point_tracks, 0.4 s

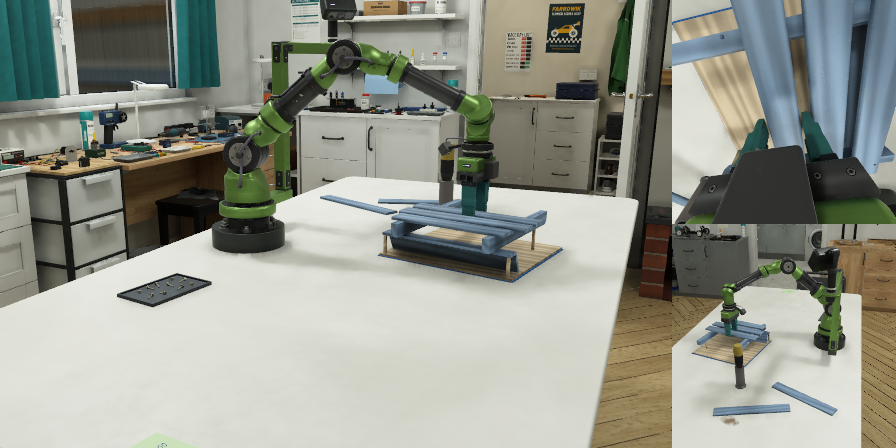R 308 -29 1508, 0 97 23, -60 19 -78, 49. Camera 430, 0 -97 -24
0: (476.0, 156.2, 1.480)
1: (480.1, 207.4, 1.535)
2: (466.5, 212.7, 1.482)

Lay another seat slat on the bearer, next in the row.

0: (475.6, 153.0, 1.479)
1: (479.7, 204.3, 1.534)
2: (466.1, 209.5, 1.480)
